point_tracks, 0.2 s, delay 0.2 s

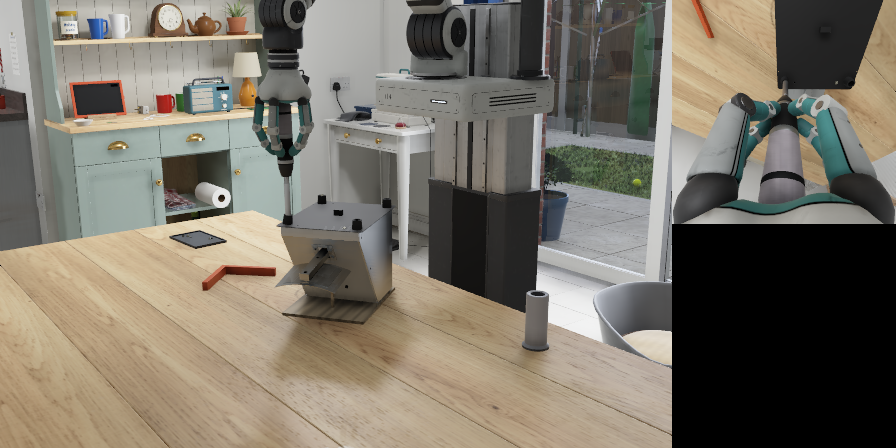R -98 -146 1532, 0 97 24, 27 23 -93, 25, tips 0 -20 146, 20 -6 146, 12 17 146, -12 17 146, -19 -6 146. Base. Camera 571, -2 -97 -24
0: (282.7, 83.2, 1.504)
1: (281.3, 145.1, 1.554)
2: (286.3, 148.5, 1.511)
3: (0.000, -0.020, 0.146)
4: (0.020, -0.006, 0.146)
5: (0.012, 0.017, 0.146)
6: (-0.012, 0.017, 0.146)
7: (-0.019, -0.006, 0.146)
base: (0.000, 0.000, 0.000)

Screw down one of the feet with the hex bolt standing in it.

0: (282.3, 83.3, 1.504)
1: (281.4, 145.7, 1.546)
2: (284.7, 148.0, 1.518)
3: (0.002, -0.006, 0.138)
4: (-0.006, 0.006, 0.128)
5: (-0.004, -0.010, 0.124)
6: (0.001, 0.001, 0.135)
7: (0.009, 0.003, 0.126)
